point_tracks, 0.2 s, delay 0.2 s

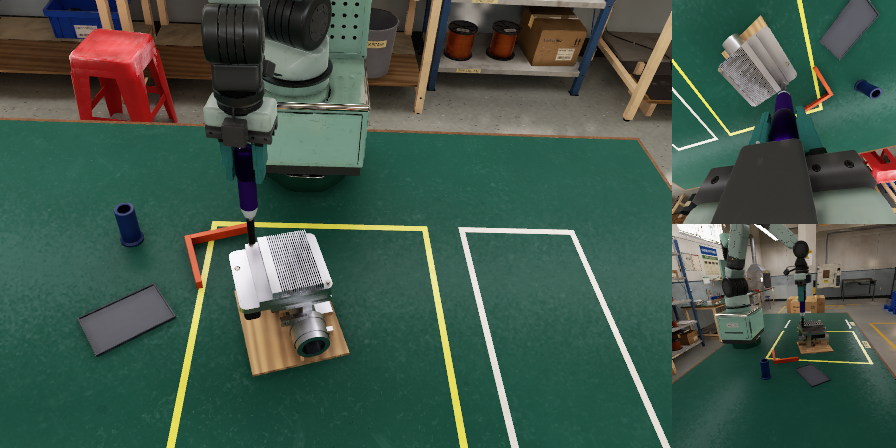R -139 -82 880, -4 71 70, -99 -12 7, 35. Camera 869, 5 -72 -70
0: (239.3, 103.2, 0.796)
1: (262.4, 172.0, 0.878)
2: (227.9, 167.8, 0.881)

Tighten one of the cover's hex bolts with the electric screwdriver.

0: (239.6, 106.2, 0.800)
1: (259.1, 174.2, 0.882)
2: (229.8, 170.4, 0.885)
